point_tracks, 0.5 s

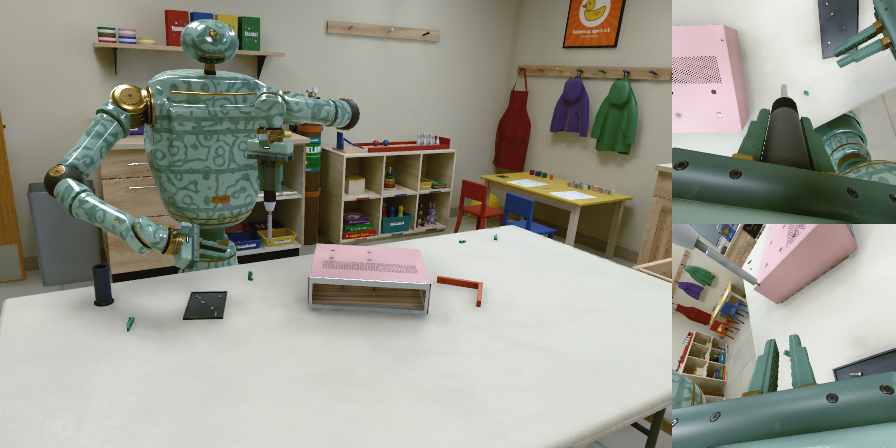R -301 78 1322, 80 24 56, 16 81 -57, 14. L -173 -98 1320, -4 96 28, -95 -12 27, 33. Base. Camera 600, 4 -95 -30
0: (177.2, 242.5, 1.255)
1: (221.1, 247.1, 1.332)
2: (221.5, 257.8, 1.312)
10: (269.5, 140.1, 1.286)
11: (260.1, 184.8, 1.327)
12: (278.5, 186.8, 1.313)
base: (0.000, 0.000, 0.000)

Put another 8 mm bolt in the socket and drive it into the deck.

0: (179.5, 239.3, 1.248)
1: (221.5, 254.3, 1.319)
2: (215.9, 265.2, 1.311)
10: (314.9, 144.3, 1.320)
11: (310.2, 188.3, 1.357)
12: (317.2, 189.1, 1.352)
